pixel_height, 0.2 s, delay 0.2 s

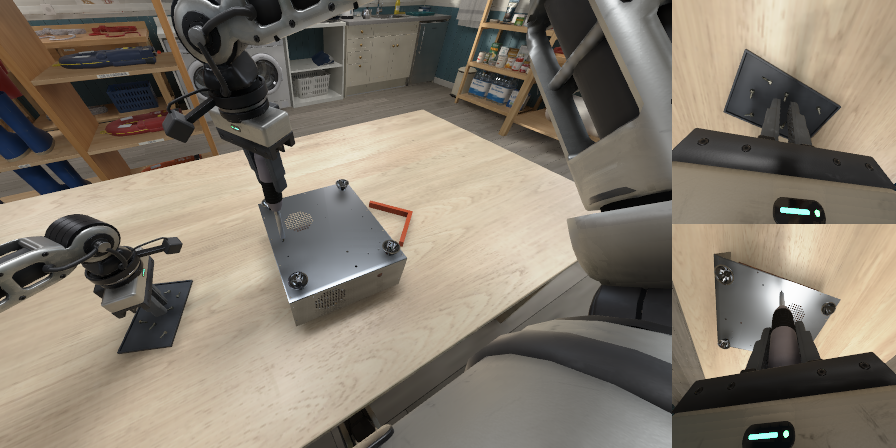R -111 238 344, 7 99 11, -82 0 57, 31. L -365 471 231, 0 100 0, 42 0 -91, 12. Base. Head -27 45. Camera 499, 0 71 71, 100 0 0

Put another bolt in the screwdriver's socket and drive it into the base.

R269179261500500500470 L158305028 B500500500
